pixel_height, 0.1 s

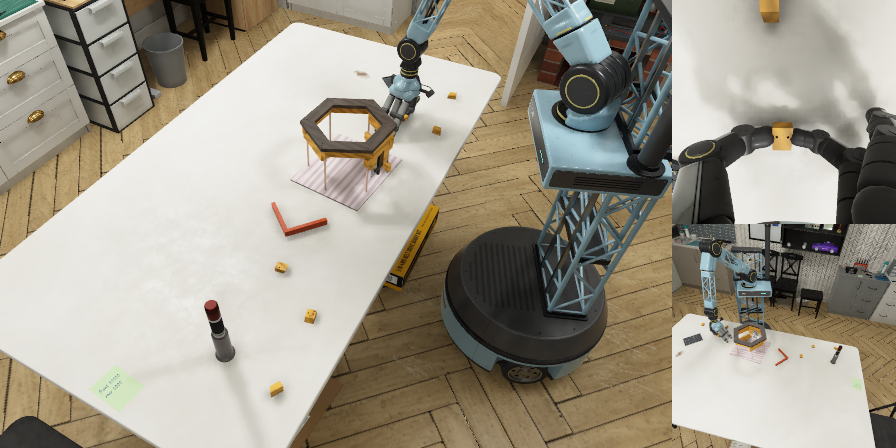R 243 1140 1580, -3 100 -3, -63 -4 -77, 16, tips 0 -23 158, 30 111 168, 0 17 160, -30 111 168. Base. Camera 1154, 0 73 68, 100 0 0

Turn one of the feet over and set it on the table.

R401119007500500500485t500502499i500501499m500497499r500500500 B500500500
